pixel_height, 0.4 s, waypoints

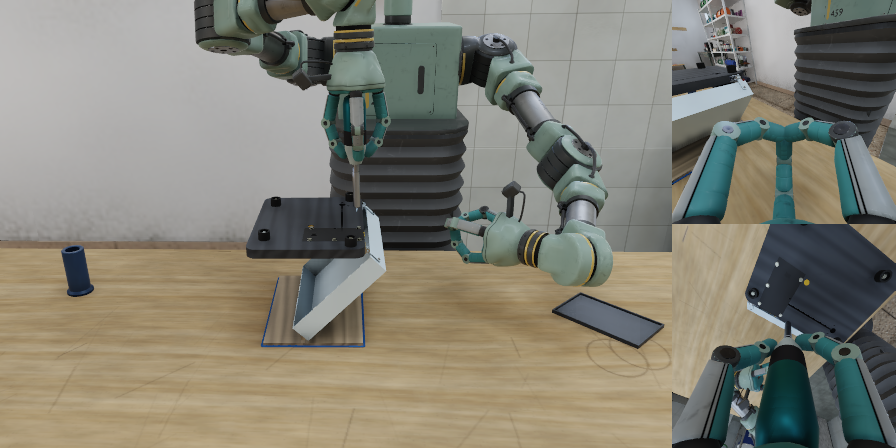R 32 220 866, 4 100 -5, 3 5 100, 22, tips 0 -17 146, 22 10 146, -14 10 146. L 204 386 952, -68 5 73, 63 -47 62, 0, tips 0 7 132, 6 -3 132, -6 -3 131. Base. Camera 515, 0 37 93, 100 1 0

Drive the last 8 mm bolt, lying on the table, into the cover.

R337156289503517501486t500526484i467481476m529484477 L451226129t500496497i493504495m507504495 B500499500
